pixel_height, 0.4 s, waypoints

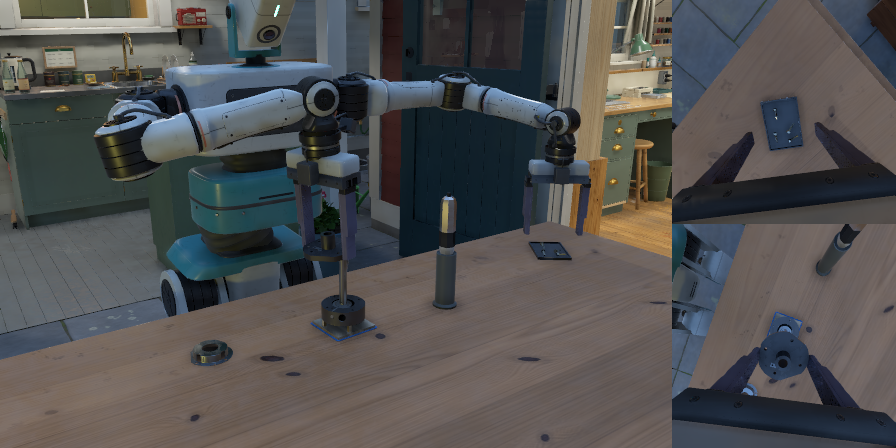R -19 369 1048, 5 100 6, 73 0 -68, 86. L 516 480 1461, 0 100 0, 99 0 -10, 112. Base. Camera 540, 0 30 95, 100 1 0

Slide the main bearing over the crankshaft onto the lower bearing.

R339241169508499492490 L552228060500500500500 B500500500
